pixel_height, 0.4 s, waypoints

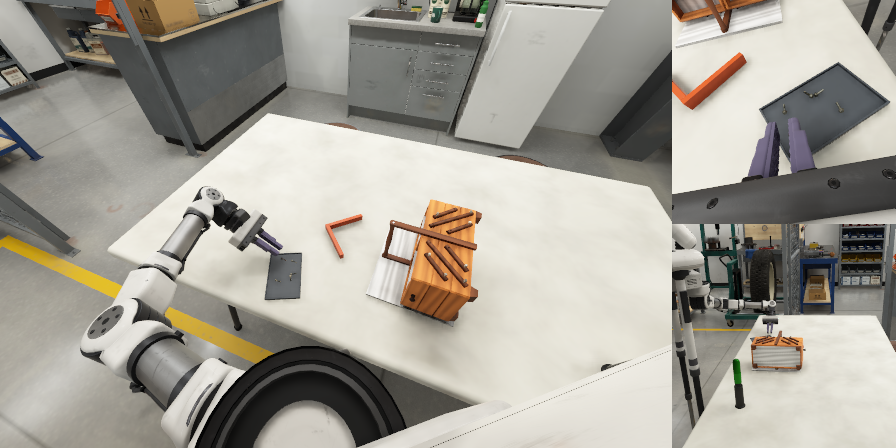R -175 612 433, 75 61 -26, -33 0 -94, 12. Base. Head -16 49. Camera 657, 0 76 65, 100 0 0

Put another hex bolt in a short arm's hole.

R289256021500499500500 B500500500 E500500
